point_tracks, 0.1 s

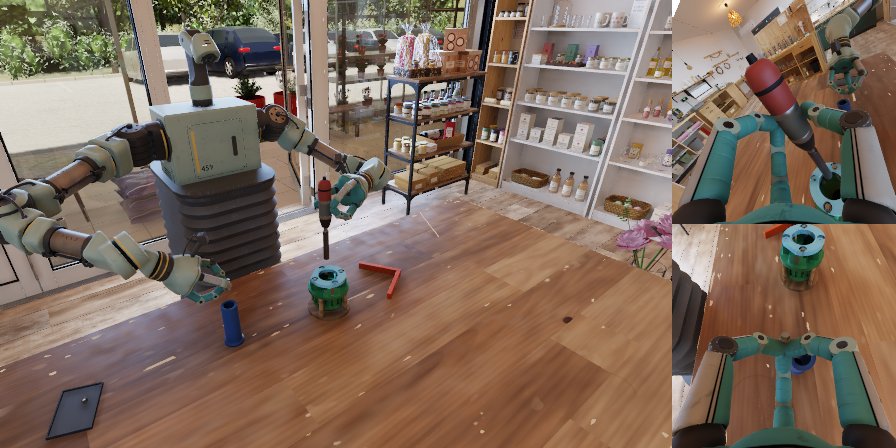R -258 147 937, 65 36 67, 19 77 -61, 0, tips 0 -8 132, 7 5 132, -5 3 131. L -17 -43 961, -54 41 -74, -84 -24 48, 21, tips 0 29 146, 6 -12 140, -5 -13 140. Base. Camera 1460, -1 -89 -46
0: (178.3, 271.4, 0.857)
1: (224.8, 282.1, 0.943)
2: (225.0, 289.5, 0.931)
3: (0.000, -0.008, 0.132)
4: (0.007, 0.005, 0.132)
5: (-0.005, 0.003, 0.131)
10: (352.9, 187.9, 1.049)
11: (320.8, 203.3, 0.971)
12: (335.1, 207.1, 0.951)
13: (0.000, 0.029, 0.146)
14: (0.006, -0.012, 0.140)
15: (-0.005, -0.013, 0.140)
base: (0.000, 0.000, 0.000)

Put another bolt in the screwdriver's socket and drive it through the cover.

0: (199.8, 268.7, 0.888)
1: (247.0, 272.2, 0.969)
2: (248.1, 279.4, 0.958)
3: (0.000, -0.005, 0.131)
4: (0.002, -0.002, 0.126)
5: (-0.001, 0.001, 0.128)
10: (340.0, 185.8, 1.027)
11: (305.7, 201.1, 0.950)
12: (314.2, 203.8, 0.936)
13: (0.000, 0.001, 0.133)
14: (-0.005, 0.003, 0.130)
15: (0.005, 0.003, 0.130)
